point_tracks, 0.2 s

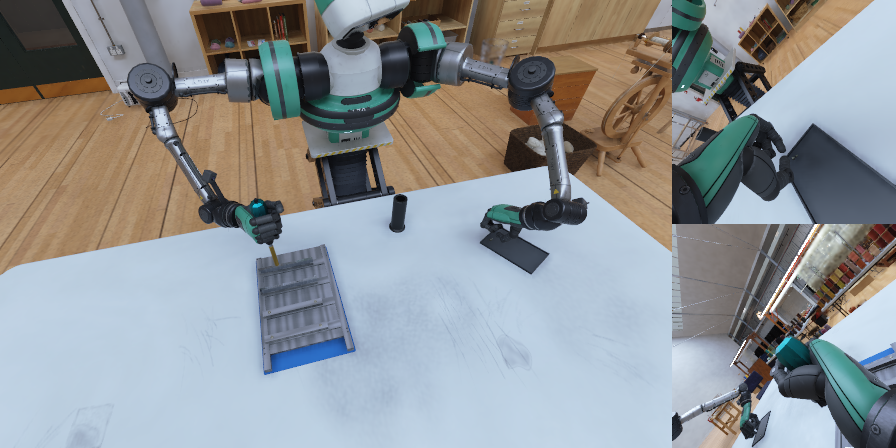R -104 -26 710, 98 -20 1, 12 56 -82, 0, tips 36 64 102, 20 36 71, 6 35 71, -9 29 68, -20 28 67. L 437 31 876, -8 68 73, 40 69 -60, 0, tips 17 -36 107, 18 -57 107, 6 -43 74, -10 -40 66, -21 -39 60. Base. Camera 694, -5 -70 -71
0: (236.2, 221.8, 0.708)
1: (288.8, 209.0, 0.718)
2: (288.9, 213.7, 0.702)
3: (0.036, 0.064, 0.102)
4: (0.020, 0.036, 0.071)
5: (0.006, 0.035, 0.071)
6: (-0.009, 0.029, 0.068)
7: (-0.020, 0.028, 0.067)
10: (514.1, 202.7, 0.789)
11: (495.2, 236.7, 0.870)
12: (490.2, 231.6, 0.882)
13: (0.017, -0.036, 0.107)
14: (0.018, -0.057, 0.107)
15: (0.006, -0.043, 0.074)
16: (-0.010, -0.040, 0.066)
17: (-0.021, -0.039, 0.060)
base: (0.000, 0.000, 0.000)

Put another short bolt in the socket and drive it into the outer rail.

0: (236.0, 221.6, 0.707)
1: (288.8, 209.1, 0.718)
2: (288.8, 213.8, 0.701)
3: (0.034, 0.074, 0.096)
4: (0.020, 0.043, 0.053)
5: (0.005, 0.044, 0.054)
6: (-0.010, 0.042, 0.049)
7: (-0.022, 0.039, 0.048)
10: (514.1, 202.7, 0.789)
11: (495.3, 236.7, 0.870)
12: (490.2, 231.6, 0.882)
13: (0.017, -0.037, 0.106)
17: (-0.021, -0.039, 0.059)
